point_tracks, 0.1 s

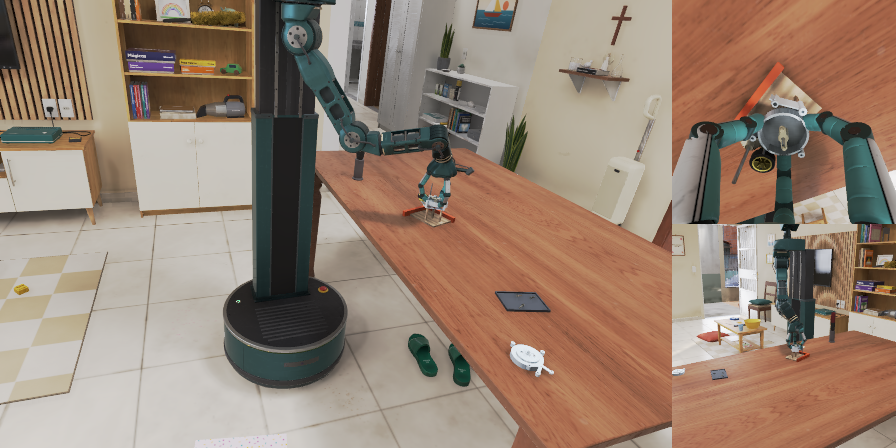R 349 -85 1489, -8 89 45, -69 28 -67, 48, tips 0 -33 152, 28 16 151, -27 16 151. Base. Camera 627, 8 -90 -44
0: (441.5, 166.1, 1.435)
1: (440.0, 196.5, 1.512)
2: (429.7, 201.1, 1.466)
3: (0.000, -0.033, 0.152)
4: (0.028, 0.016, 0.151)
5: (-0.027, 0.016, 0.151)
base: (0.000, 0.000, 0.000)

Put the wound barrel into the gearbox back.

0: (441.5, 166.2, 1.436)
1: (439.1, 196.9, 1.508)
2: (430.7, 200.7, 1.471)
3: (0.000, -0.034, 0.152)
4: (0.028, 0.016, 0.152)
5: (-0.028, 0.016, 0.151)
